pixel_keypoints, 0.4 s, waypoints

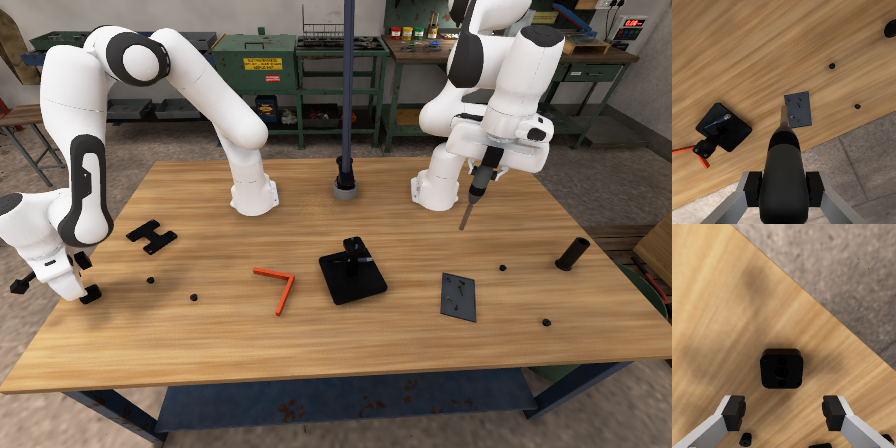R -713 162 838, -2 72 69, -66 -53 53, 65. L 348 -121 710, -1 72 69, 89 32 -32, 36. Camera 770, 1 -72 -69

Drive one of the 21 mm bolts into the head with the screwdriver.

R217543500 L593348479586424489577420473
